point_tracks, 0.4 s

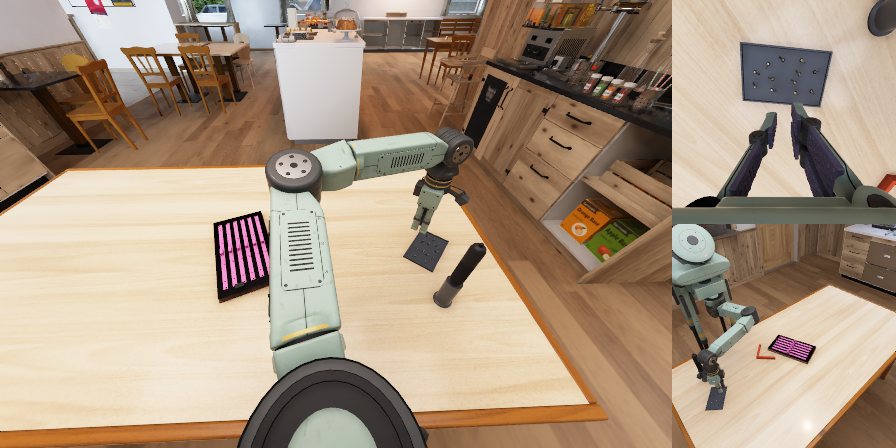R 258 -1 679, 0 71 71, -53 60 -60, 18. Base. Head -2 45. Camera 576, 0 -71 -71
0: (432.3, 190.7, 0.594)
1: (422.0, 219.0, 0.691)
2: (418.1, 226.5, 0.668)
base: (0.000, 0.000, 0.000)
head: (-0.035, 0.787)

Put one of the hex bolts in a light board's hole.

0: (431.8, 194.3, 0.591)
1: (418.5, 221.5, 0.689)
2: (420.8, 230.5, 0.662)
